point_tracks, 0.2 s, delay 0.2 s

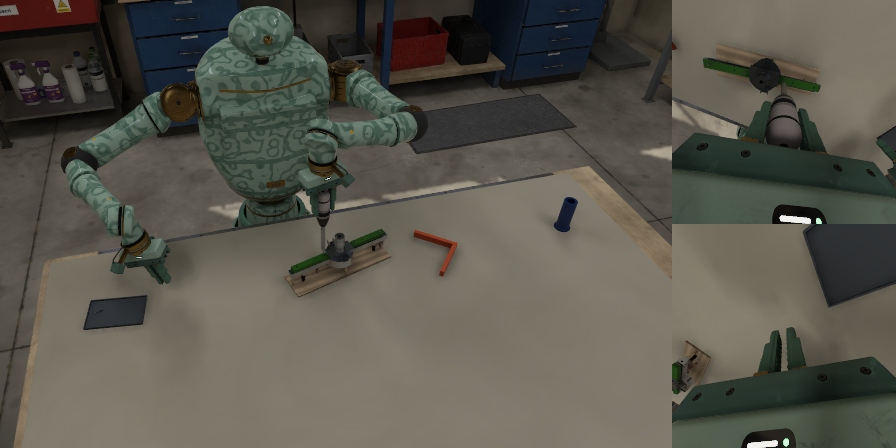R -455 144 1482, 30 72 62, -94 14 30, 9. L -33 -42 1424, -1 75 66, -86 33 -38, 36. Base. Camera 1159, 0 -75 -66
0: (138.9, 245.7, 1.407)
1: (167.3, 276.9, 1.478)
2: (157.9, 278.0, 1.486)
10: (321.8, 167.9, 1.344)
11: (312.4, 210.0, 1.413)
12: (331.7, 202.9, 1.435)
base: (0.000, 0.000, 0.000)

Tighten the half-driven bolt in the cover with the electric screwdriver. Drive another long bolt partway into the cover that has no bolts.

0: (101.3, 258.4, 1.381)
1: (122.0, 293.4, 1.452)
2: (115.2, 288.9, 1.467)
10: (321.7, 167.5, 1.344)
11: (314.1, 209.0, 1.414)
12: (330.0, 203.2, 1.432)
